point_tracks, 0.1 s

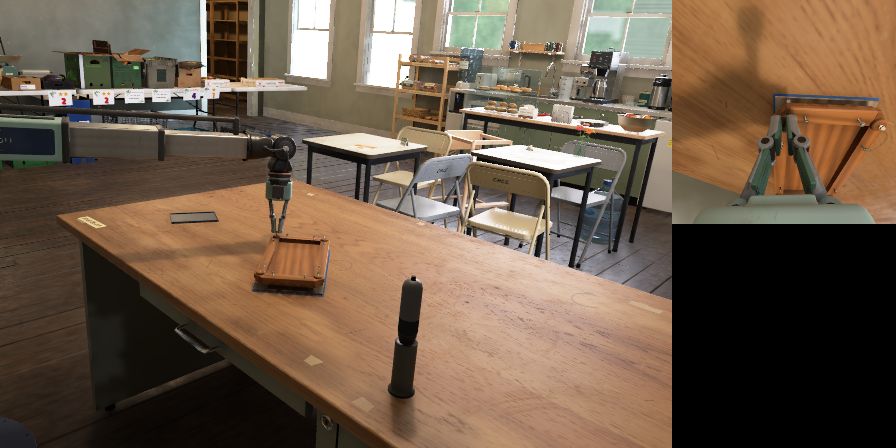R -168 10 1605, -7 98 20, 100 6 6, 6. Base. Camera 578, 6 -95 -31
0: (278.2, 184.8, 1.581)
1: (271.6, 226.1, 1.604)
2: (280.8, 226.6, 1.605)
base: (0.000, 0.000, 0.000)

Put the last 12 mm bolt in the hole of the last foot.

0: (278.1, 185.0, 1.582)
1: (272.5, 226.4, 1.605)
2: (279.6, 226.8, 1.606)
